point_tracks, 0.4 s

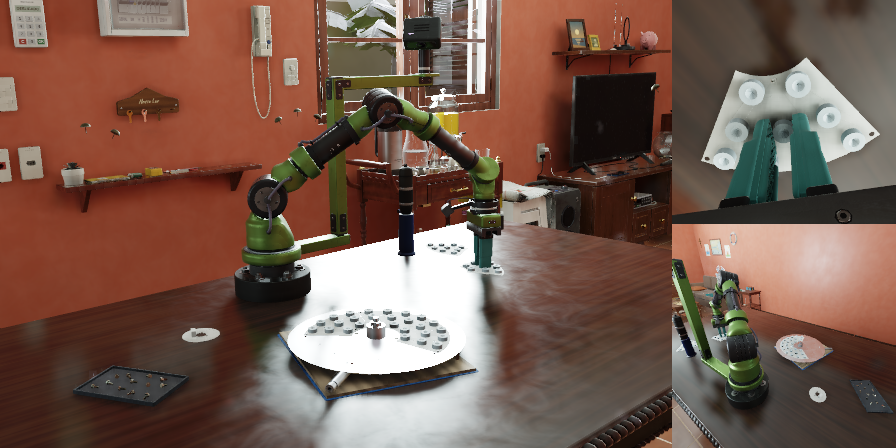R 356 91 1661, 3 98 21, -21 -20 96, 16. Camera 1228, -3 -98 -21
0: (482.5, 211.9, 1.635)
1: (485.0, 262.4, 1.643)
2: (478.9, 258.7, 1.678)

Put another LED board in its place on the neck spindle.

0: (482.6, 191.5, 1.602)
1: (483.6, 242.4, 1.617)
2: (480.6, 240.4, 1.637)
